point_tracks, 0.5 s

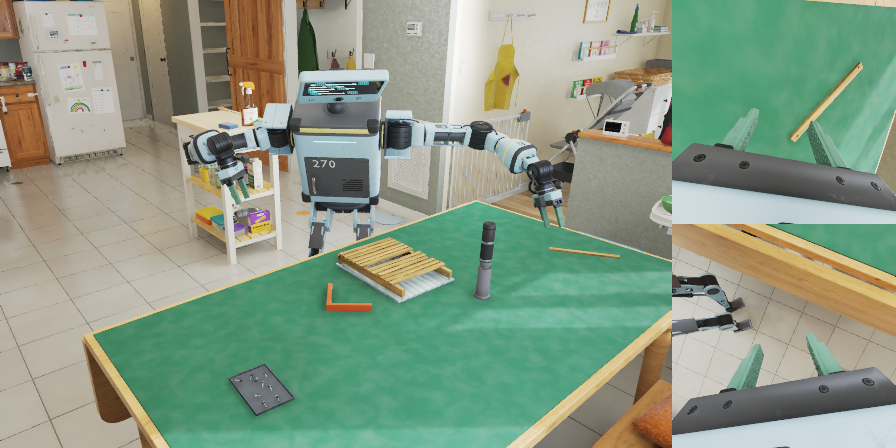R -339 -93 1899, 33 91 26, -26 35 -90, 60. L 815 0 1962, 27 96 3, 27 -5 -96, 69. Base. Camera 804, 0 -93 -37
0: (228.5, 166.1, 1.868)
1: (245.9, 193.8, 1.935)
2: (236.5, 200.7, 1.863)
10: (544.8, 192.1, 1.959)
11: (561.2, 222.5, 1.920)
12: (545.3, 223.6, 2.005)
base: (0.000, 0.000, 0.000)

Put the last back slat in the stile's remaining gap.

0: (228.5, 166.2, 1.867)
1: (245.9, 193.8, 1.935)
2: (236.5, 200.7, 1.862)
10: (559.3, 203.4, 1.862)
11: (576.3, 234.5, 1.850)
12: (572.8, 229.9, 1.904)
